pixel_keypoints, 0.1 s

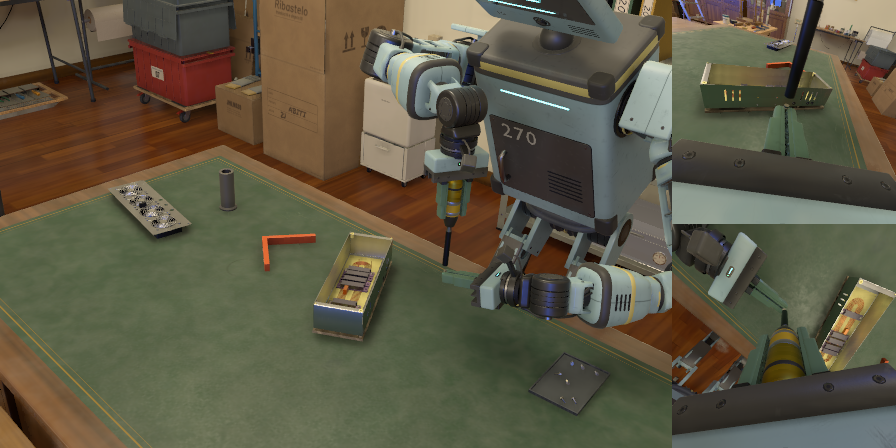R 224 -27 1415, -1 89 46, -95 13 -28, 32. L 230 107 1482, -81 -12 57, 57 -37 73, 2. Base. Camera 918, 2 -88 -48

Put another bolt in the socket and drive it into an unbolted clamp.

R619391500619476497610478503 L666592501613573500609578503 B500500500
